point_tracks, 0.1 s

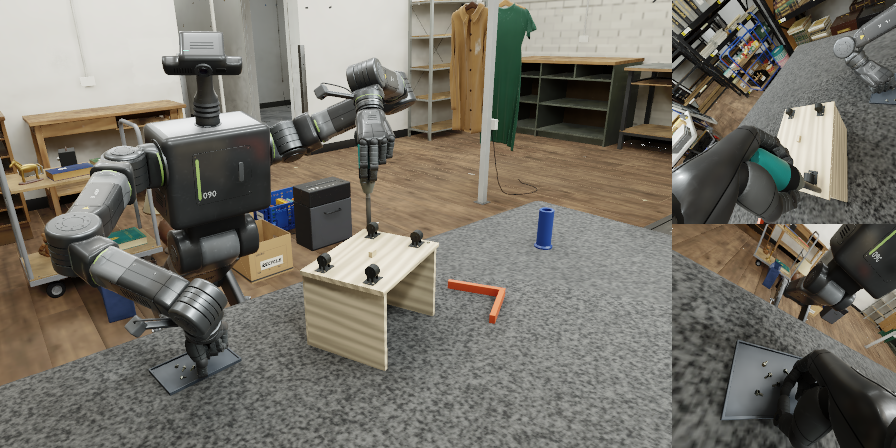R -252 282 987, 4 93 36, -26 -33 91, 0, tips 18 39 106, 19 52 108, 6 44 67, -10 42 59, -21 40 54. L 67 -104 1112, 3 94 35, -9 -35 93, 29, tips 14 -21 124, 24 -64 126, 7 -65 125, -10 -43 56, -22 -42 51. Base. Camera 600, -4 -93 -35
0: (193.4, 316.2, 0.944)
1: (202.4, 374.3, 0.978)
2: (202.0, 368.0, 0.996)
3: (0.018, 0.039, 0.106)
4: (0.019, 0.052, 0.108)
5: (0.006, 0.044, 0.067)
6: (-0.010, 0.042, 0.059)
7: (-0.021, 0.040, 0.054)
10: (365.5, 117.9, 1.070)
11: (364.5, 171.4, 1.135)
12: (367.9, 177.3, 1.090)
13: (0.014, -0.021, 0.124)
14: (0.024, -0.064, 0.126)
15: (0.007, -0.065, 0.125)
16: (-0.010, -0.043, 0.056)
17: (-0.022, -0.042, 0.051)
base: (0.000, 0.000, 0.000)

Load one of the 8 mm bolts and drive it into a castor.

0: (193.3, 317.0, 0.944)
1: (202.3, 375.1, 0.978)
2: (201.9, 368.7, 0.996)
3: (0.018, 0.042, 0.105)
4: (0.020, 0.049, 0.106)
6: (-0.010, 0.041, 0.059)
10: (365.9, 120.4, 1.072)
11: (365.1, 174.5, 1.131)
12: (367.4, 178.7, 1.099)
13: (0.017, -0.048, 0.116)
14: (0.022, -0.050, 0.121)
15: (0.006, -0.052, 0.119)
17: (-0.022, -0.041, 0.051)
